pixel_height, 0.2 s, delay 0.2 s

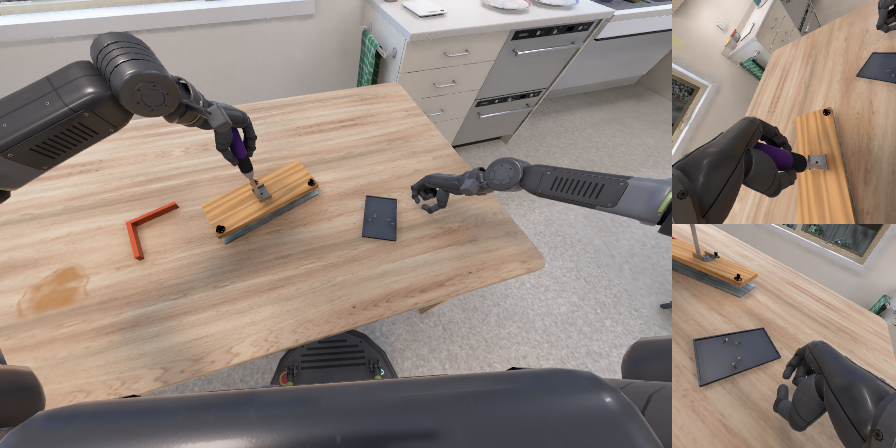R 242 523 389, -27 95 -15, -54 -2 84, 2, tips 17 35 106, 18 59 107, 6 43 74, -10 40 66, -22 39 60. L -210 346 398, -11 99 1, -46 -4 -88, 23, tips 14 -27 124, 23 -65 125, 6 -64 125, -10 -43 56, -22 -42 51. Base. Head -3 53. Camera 557, 0 85 53, 100 0 0

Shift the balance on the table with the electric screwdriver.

R418205035500500500499t500500500i500500500m500500500r500500499l500500500 L240154212500500500485t503476492i499516495m501506498r500500500l500500500
